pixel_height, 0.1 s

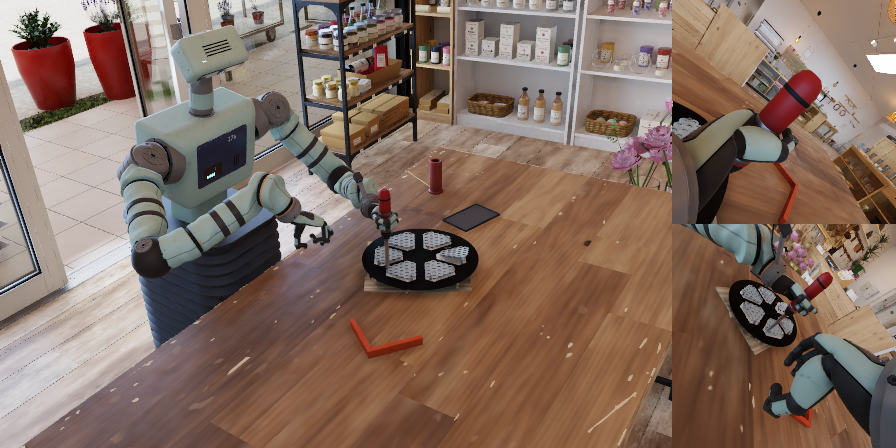R -110 838 1418, 0 100 0, 97 0 23, 18, tips 14 18 91, 14 60 92, 5 36 62. L 45 822 1460, -37 3 -93, -93 -8 36, 0, tips 29 -53 86, 17 -30 59, 4 -29 58. Base. Camera 1007, -3 48 88, 100 7 0

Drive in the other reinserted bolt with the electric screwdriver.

R313247170500500500501t500500500i500500500m500500500 L377230180499500501500t499498499i502490487m501490490 B500500500
